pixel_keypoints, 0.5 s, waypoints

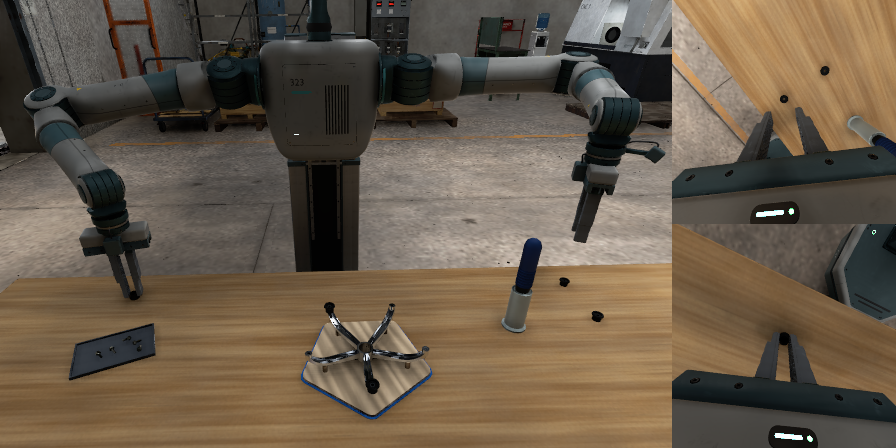R -481 156 937, 1 89 46, 96 -14 24, 16. L 553 17 898, 1 89 46, -40 43 -81, 40. Camera 586, -1 -89 -46

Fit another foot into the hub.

R285527494293594495306591493 L749437498734519501732503495
